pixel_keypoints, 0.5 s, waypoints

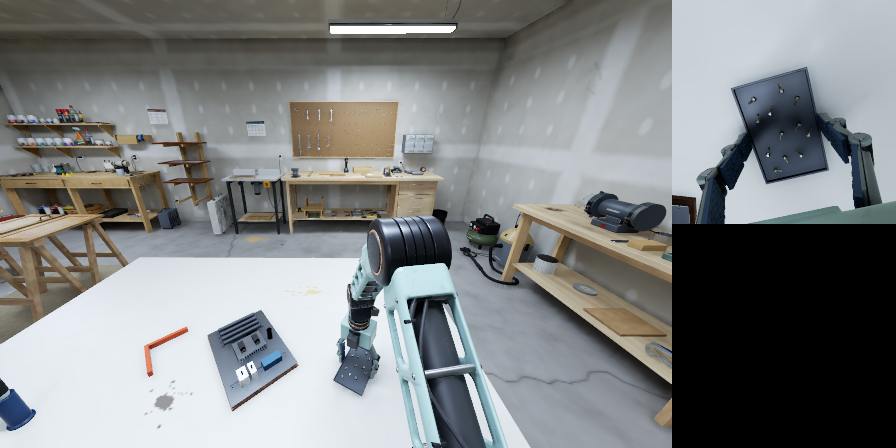R 68 455 728, 0 92 38, 88 18 -44, 95. Base. Camera 719, 0 -93 -37

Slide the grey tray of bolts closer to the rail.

R514702383498731395530761383 B500500500
